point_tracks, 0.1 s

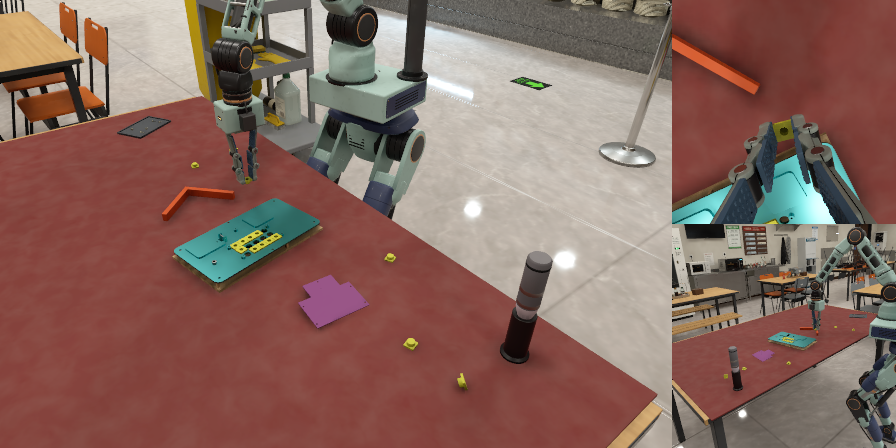R -217 -123 1233, 0 83 56, 82 -32 47, 18. Base. Camera 671, -1 -83 -56
0: (240.0, 125.8, 1.166)
1: (238.1, 174.4, 1.224)
2: (252.5, 170.0, 1.242)
base: (0.000, 0.000, 0.000)

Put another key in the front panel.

0: (246.2, 133.9, 1.126)
1: (245.2, 183.5, 1.185)
2: (257.3, 179.2, 1.202)
